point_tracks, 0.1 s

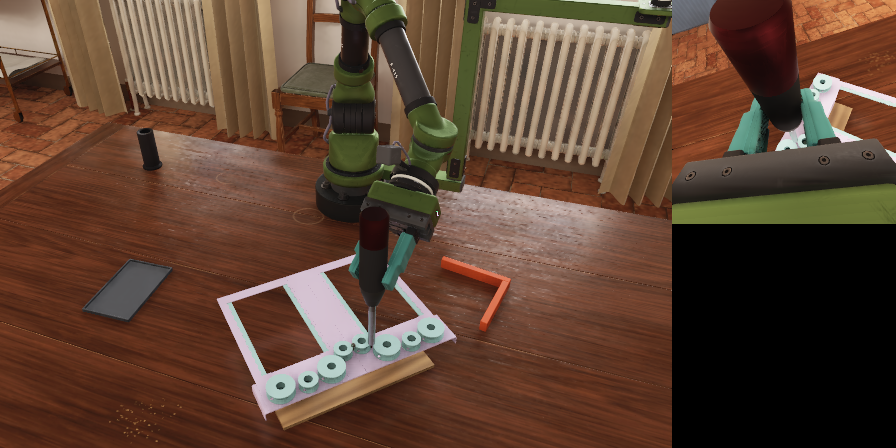R 50 65 760, -41 86 -31, -87 -27 41, 38. Camera 1478, -1 -81 -58
0: (406.7, 195.8, 0.797)
1: (392.5, 279.0, 0.748)
2: (353.5, 265.6, 0.772)

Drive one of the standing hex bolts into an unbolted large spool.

0: (410.8, 191.2, 0.794)
1: (393.2, 273.1, 0.747)
2: (360.7, 262.1, 0.767)
